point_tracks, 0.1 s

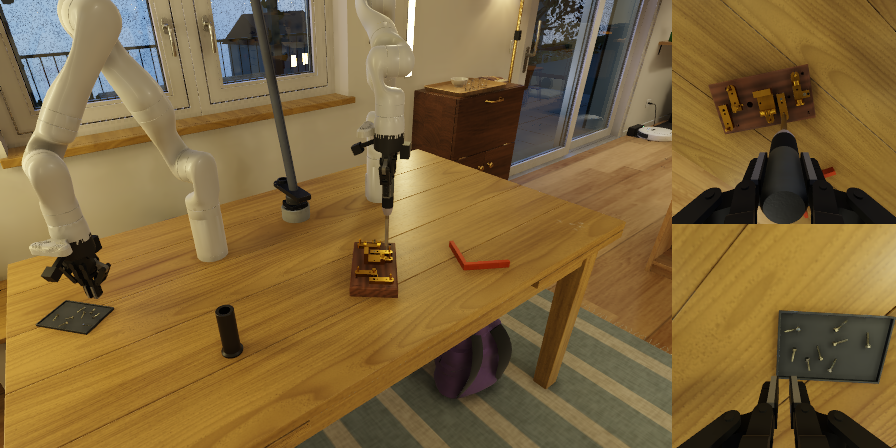R -588 155 1009, 4 88 48, -98 -6 18, 10. L 137 -100 1102, 4 88 47, 28 -46 84, 31. Camera 687, -3 -88 -48
0: (74.7, 244.9, 0.951)
1: (96.9, 287.8, 1.006)
2: (86.0, 286.7, 1.011)
10: (387.8, 140.9, 1.046)
11: (388.6, 181.6, 1.124)
12: (385.1, 189.1, 1.081)

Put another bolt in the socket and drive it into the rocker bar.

0: (71.0, 252.5, 0.951)
1: (94.1, 293.9, 1.009)
2: (84.5, 291.7, 1.018)
10: (387.9, 140.7, 1.045)
11: (387.6, 183.6, 1.110)
12: (386.2, 186.5, 1.093)
